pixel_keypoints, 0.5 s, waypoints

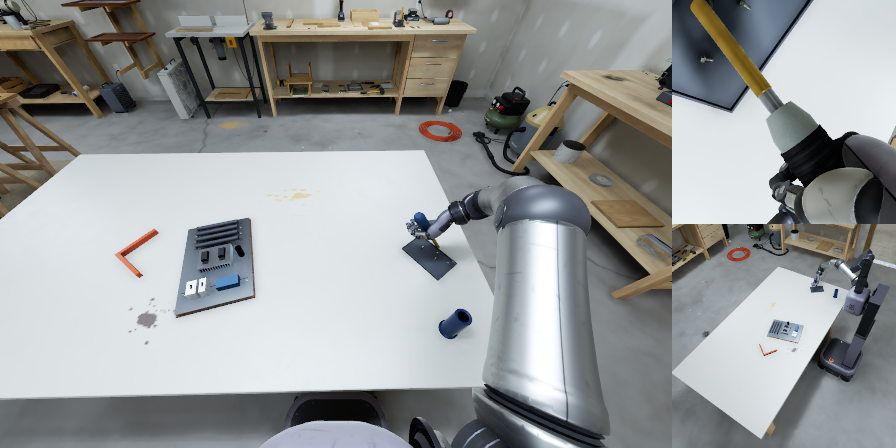R 233 -1 694, -63 -22 74, -36 93 -3, 0, tips 14 54 98, 17 61 105, 4 32 101, -11 49 102. Base. Head 0 50. Camera 1410, 0 -65 -76

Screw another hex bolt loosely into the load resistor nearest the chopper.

R611518489568509480568520483t502516490i500495499m501494496r500501500 B500500500
